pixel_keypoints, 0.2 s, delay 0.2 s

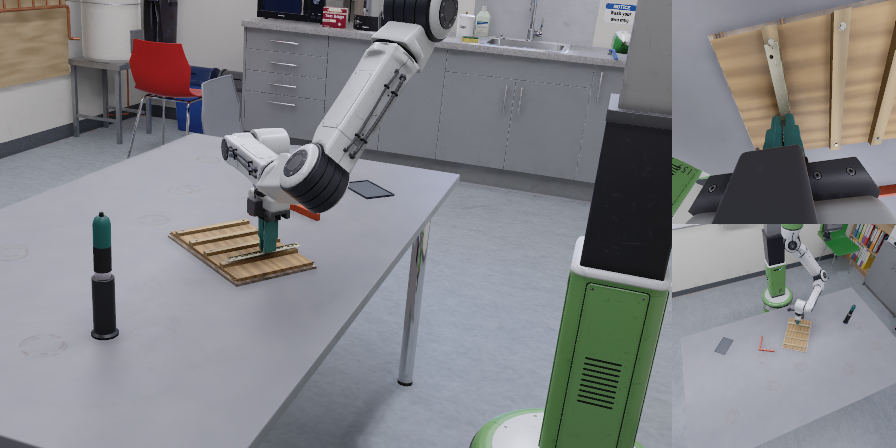R -150 47 1719, -5 94 34, -61 -30 74, 7. Base. Camera 682, 7 -94 -34

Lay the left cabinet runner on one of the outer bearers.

R434455500434534502429530499
